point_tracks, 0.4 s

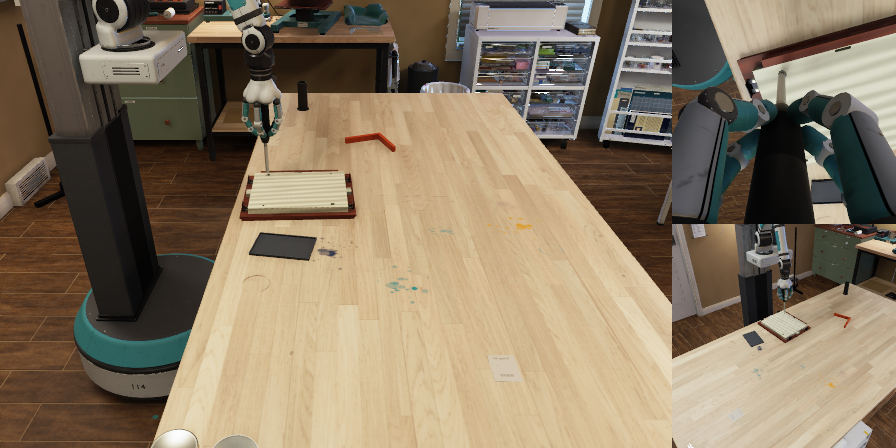R -200 -265 1558, 1 86 51, 40 46 -79, 24, tips 0 -23 145, 19 -8 146, 12 14 146, -10 16 146, -21 -6 146. Base. Camera 1505, 0 -86 -52
0: (260.9, 87.8, 1.497)
1: (261.9, 127.1, 1.575)
2: (266.5, 132.1, 1.540)
3: (0.000, -0.023, 0.145)
4: (0.019, -0.008, 0.146)
5: (0.012, 0.014, 0.146)
6: (-0.010, 0.016, 0.146)
7: (-0.021, -0.006, 0.146)
base: (0.000, 0.000, 0.000)

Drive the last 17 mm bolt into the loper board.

0: (261.6, 89.7, 1.499)
1: (263.3, 129.7, 1.572)
2: (266.3, 133.1, 1.549)
3: (0.000, 0.004, 0.128)
4: (-0.018, 0.003, 0.116)
5: (-0.008, -0.013, 0.122)
6: (0.008, -0.014, 0.120)
7: (0.017, 0.001, 0.118)
